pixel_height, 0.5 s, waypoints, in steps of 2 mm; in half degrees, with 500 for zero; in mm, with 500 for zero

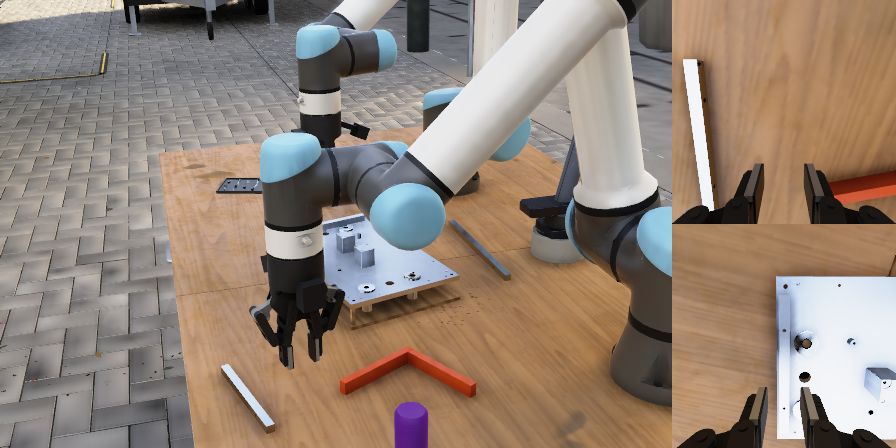R -42 505 1417, 0 100 0, 45 0 -89, 27. L -69 570 949, 0 100 0, 88 0 47, 33. Camera 1393, -1 38 93, 100 4 0

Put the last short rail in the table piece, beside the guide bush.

R322187444500500500500 L230345411
